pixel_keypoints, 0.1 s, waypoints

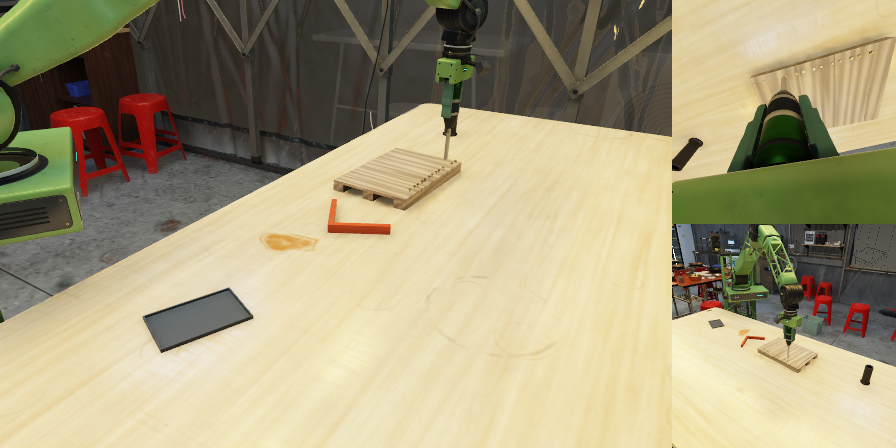R 284 -270 1268, -1 89 45, -60 36 -72, 37. Base. Camera 506, 0 -89 -45

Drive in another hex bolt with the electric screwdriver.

R617270503613342492609345513 B500500500
